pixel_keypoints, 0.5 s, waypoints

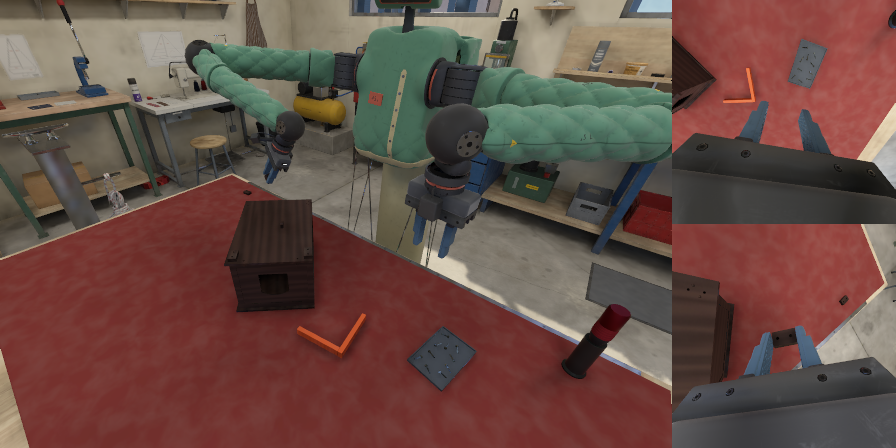R -233 -166 1047, -46 62 64, -38 -79 48, 32. L 179 38 574, -1 83 56, 70 41 -59, 44. Base. Camera 1434, 1 -83 -56

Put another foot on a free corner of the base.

R450394461429436448429431438 L606444500608540500579518500
